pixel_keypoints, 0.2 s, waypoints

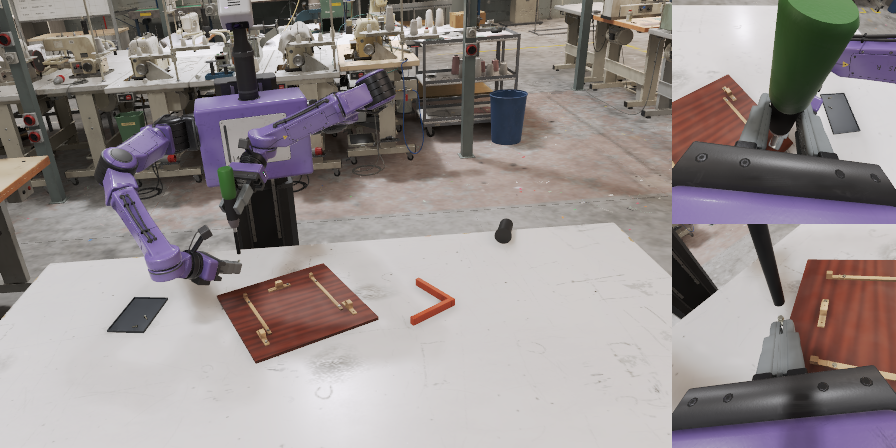R -258 111 1473, 64 11 76, 73 25 -64, 2. L -256 -43 1411, -30 81 -50, -92 -11 38, 31. Base. Camera 1562, -7 -90 -43

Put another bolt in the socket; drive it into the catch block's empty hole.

R361560500397562498401564502 L412423504391478500398479508
